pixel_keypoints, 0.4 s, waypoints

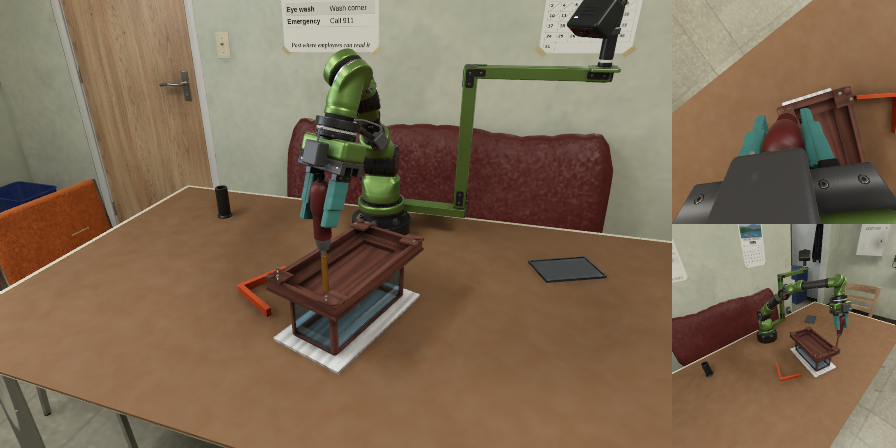R -26 -14 748, -20 96 20, -70 -28 66, 39. Camera 625, -3 -90 -43

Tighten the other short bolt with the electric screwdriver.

R498382509493499512473487503
